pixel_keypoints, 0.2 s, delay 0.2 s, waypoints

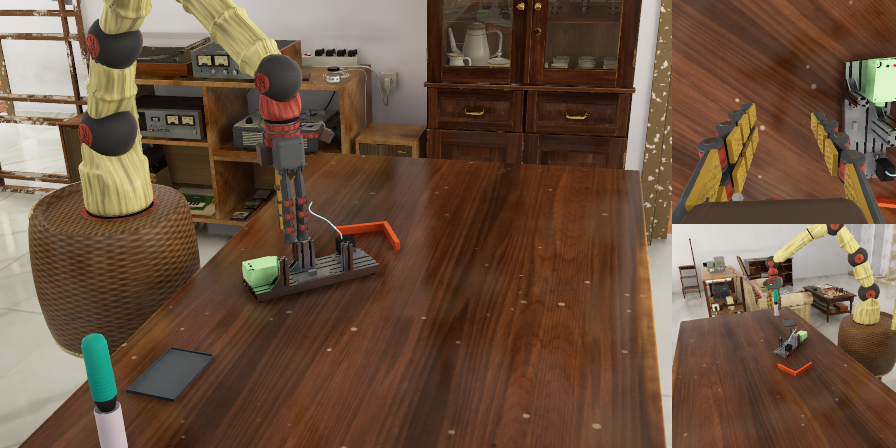R -87 2 1511, 5 92 39, -36 -35 86, 58. Base. Camera 809, -4 -92 -39

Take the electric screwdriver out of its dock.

R410420442420529442412504446 B500499500
